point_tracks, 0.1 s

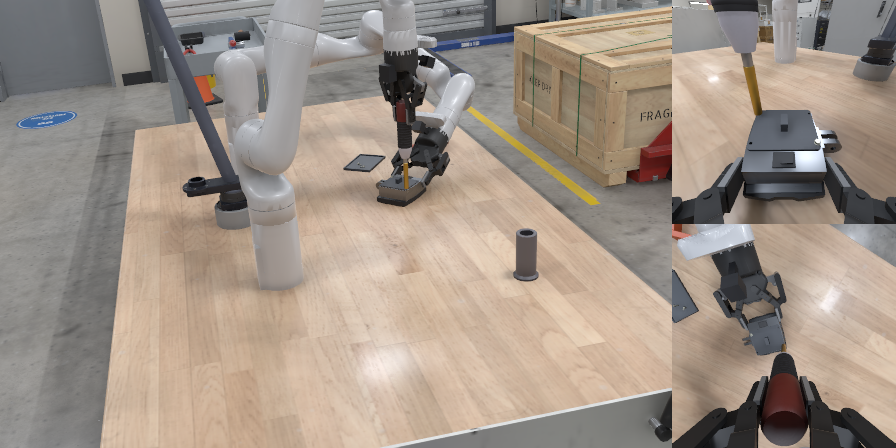R 154 -254 1791, 9 90 42, 63 27 -72, 33. L 184 -113 1946, -47 76 -45, -81 -18 56, 77. Camera 753, -9 -91 -41
0: (400.2, 58.8, 1.741)
1: (394.8, 109.2, 1.811)
2: (411.2, 113.2, 1.772)
10: (429.8, 142.4, 2.000)
11: (392.7, 174.4, 1.973)
12: (426.7, 180.0, 1.919)

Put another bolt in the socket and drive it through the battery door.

0: (399.5, 48.3, 1.732)
1: (395.4, 99.7, 1.798)
2: (408.9, 102.9, 1.766)
10: (429.4, 142.6, 1.999)
11: (394.0, 175.0, 1.970)
12: (424.6, 180.1, 1.922)
